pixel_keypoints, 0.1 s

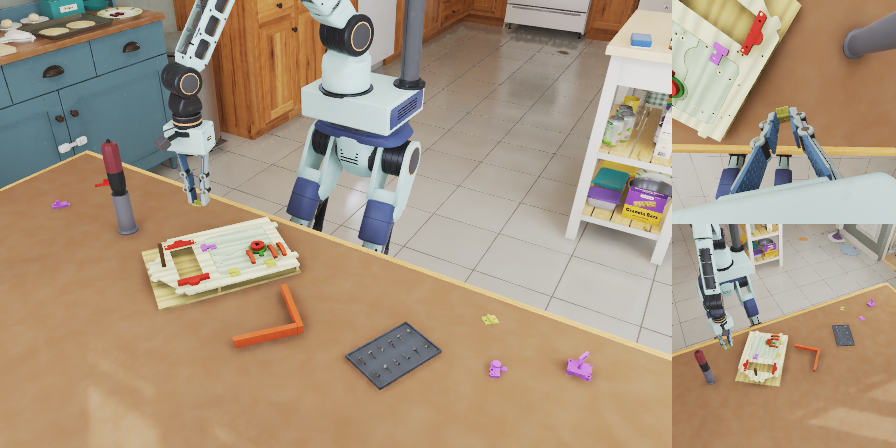R -327 -69 1389, 0 84 54, -96 -15 23, 20. Base. Camera 773, 0 -84 -54

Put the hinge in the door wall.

R366387489379456492366455487
